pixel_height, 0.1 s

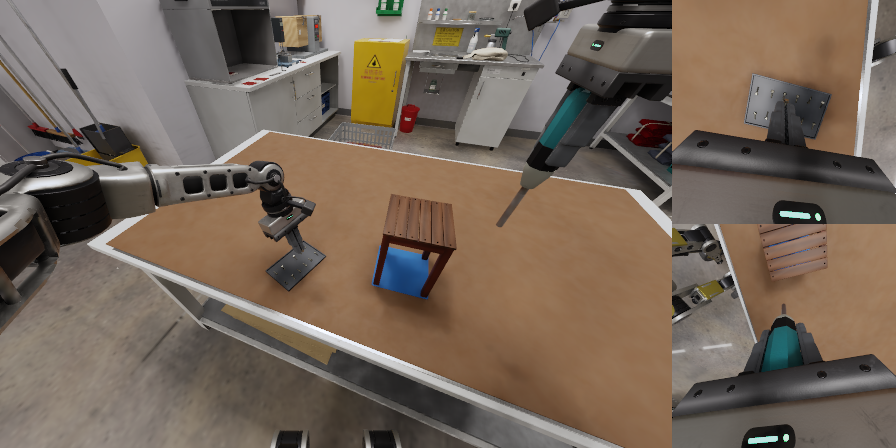R 287 134 281, 0 100 0, 28 0 96, 34. L -100 458 384, 24 96 -13, -61 5 -79, 2. Base. Head 0 44. Camera 533, 0 70 72, 100 0 0

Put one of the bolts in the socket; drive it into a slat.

R553147400500500500467 L306243098491495484499 B500500500
